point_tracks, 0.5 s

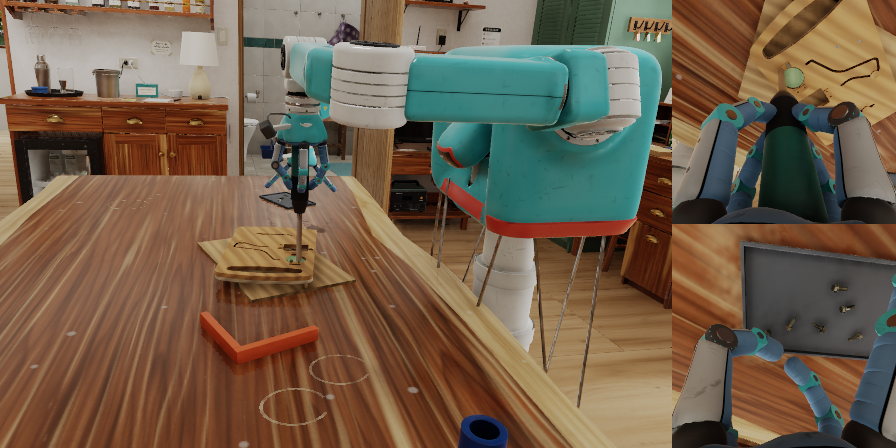R -98 -94 1508, -4 95 31, -2 -31 95, 7, tips 0 -10 111, 96 0 109, 0 10 111, -92 0 112. L -63 -72 947, -5 94 34, -99 0 -15, 21, tips 0 17 122, 17 0 122, 0 -17 122, -18 0 122. Base. Camera 1166, 5 -95 -30
0: (301.7, 147.7, 1.472)
1: (300.4, 191.0, 1.495)
2: (300.8, 188.6, 1.521)
3: (0.000, -0.010, 0.111)
4: (0.096, 0.000, 0.109)
5: (0.000, 0.010, 0.111)
6: (-0.092, 0.000, 0.112)
10: (301.7, 114.7, 0.905)
11: (288.2, 182.4, 0.944)
12: (310.9, 182.7, 0.950)
13: (0.000, 0.017, 0.122)
14: (0.017, 0.000, 0.122)
15: (0.000, -0.017, 0.122)
16: (-0.018, 0.000, 0.122)
base: (0.000, 0.000, 0.000)

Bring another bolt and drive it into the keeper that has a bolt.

0: (301.6, 147.8, 1.472)
1: (300.3, 191.0, 1.495)
2: (300.7, 188.7, 1.521)
3: (0.000, -0.011, 0.111)
6: (-0.096, 0.000, 0.109)
10: (301.8, 117.0, 0.907)
11: (292.7, 184.6, 0.947)
12: (307.0, 184.7, 0.950)
13: (0.001, -0.007, 0.107)
14: (-0.017, -0.003, 0.097)
15: (0.005, 0.019, 0.093)
16: (0.020, -0.002, 0.085)
